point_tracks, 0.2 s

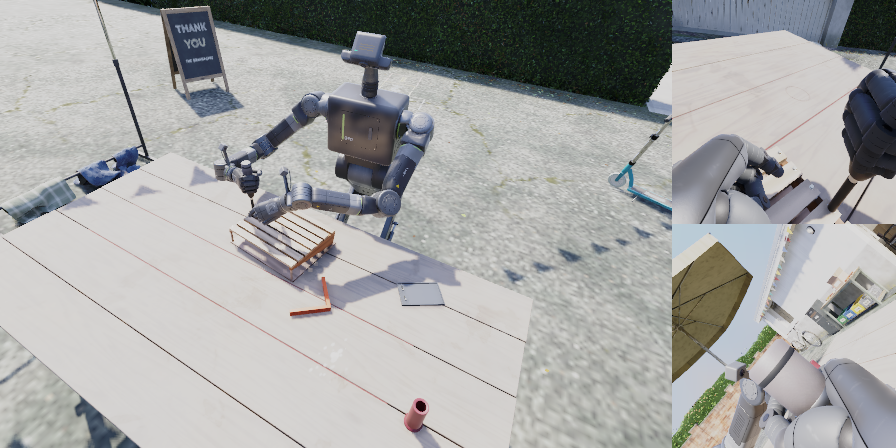R -256 -170 1269, 100 0 -6, -5 53 -84, 0, tips 36 63 103, 20 36 71, 6 34 71, -9 29 67, -21 28 65. L -272 -48 1290, -33 11 94, 87 -35 34, 57, tips 15 4 124, 15 -94 127, 6 -43 74, -10 -40 66, -22 -39 59. Base. Camera 948, 5 -76 -65
0: (232.2, 176.6, 1.276)
1: (265.1, 175.2, 1.277)
2: (263.9, 177.5, 1.260)
3: (0.036, 0.063, 0.103)
4: (0.020, 0.036, 0.071)
5: (0.006, 0.034, 0.071)
6: (-0.009, 0.029, 0.067)
7: (-0.021, 0.028, 0.065)
10: (266.0, 205.1, 1.177)
11: (271.1, 206.6, 1.303)
12: (251.4, 213.6, 1.276)
13: (0.015, 0.004, 0.124)
14: (0.015, -0.094, 0.127)
15: (0.006, -0.043, 0.074)
16: (-0.010, -0.040, 0.066)
17: (-0.022, -0.039, 0.059)
base: (0.000, 0.000, 0.000)

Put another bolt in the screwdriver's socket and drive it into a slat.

0: (228.9, 179.2, 1.268)
1: (261.6, 175.9, 1.263)
2: (260.3, 178.7, 1.247)
3: (0.034, 0.066, 0.101)
4: (0.021, 0.045, 0.056)
5: (0.006, 0.044, 0.059)
6: (-0.010, 0.042, 0.051)
7: (-0.021, 0.039, 0.047)
10: (274.6, 204.8, 1.156)
11: (277.4, 207.2, 1.279)
12: (260.9, 212.9, 1.257)
13: (0.015, -0.010, 0.125)
14: (0.015, -0.088, 0.125)
15: (0.006, -0.044, 0.074)
16: (-0.010, -0.041, 0.066)
17: (-0.021, -0.040, 0.059)
